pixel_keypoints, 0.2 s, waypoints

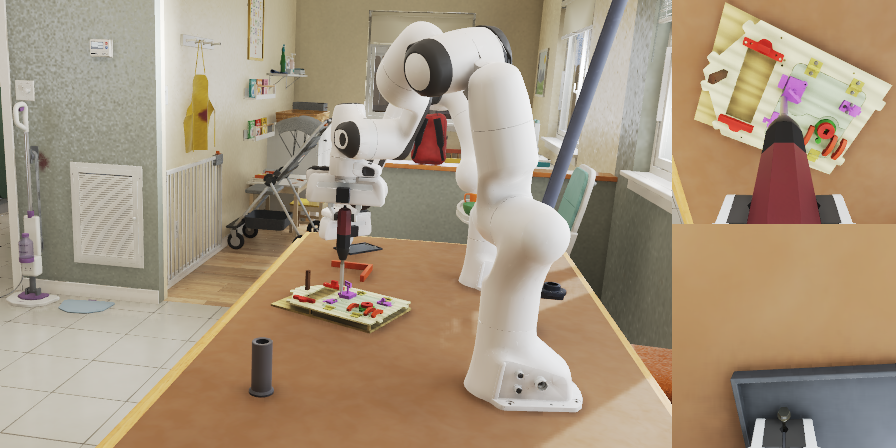R 32 78 2323, -4 98 21, 82 -9 56, 2. L 22 -20 1707, -4 97 23, 99 8 -15, 34. Camera 590, 4 -98 -22

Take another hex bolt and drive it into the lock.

R510479499507528501510528498 L510418501511487502504487499
